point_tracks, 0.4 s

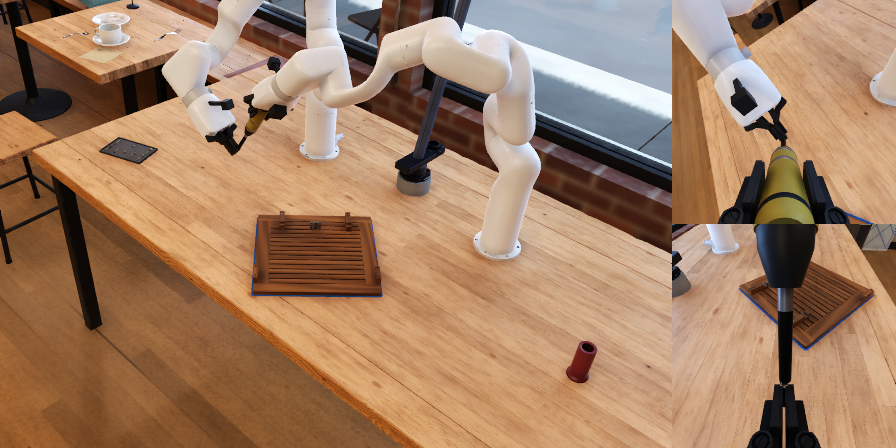R -290 -217 1902, 59 81 1, -61 45 -65, 2. L -190 -289 1757, -47 24 85, 88 9 47, 33. Camera 1137, 6 -80 -60
0: (204.5, 109.3, 1.901)
1: (232.9, 143.0, 1.910)
2: (227.3, 146.0, 1.895)
10: (279.8, 90.9, 1.655)
11: (270.3, 111.3, 1.769)
12: (251.0, 107.9, 1.745)

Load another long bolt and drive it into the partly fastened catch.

0: (204.9, 107.9, 1.896)
1: (233.3, 141.8, 1.904)
2: (228.1, 144.5, 1.891)
10: (279.7, 91.1, 1.656)
11: (264.3, 110.4, 1.762)
12: (257.0, 109.2, 1.753)
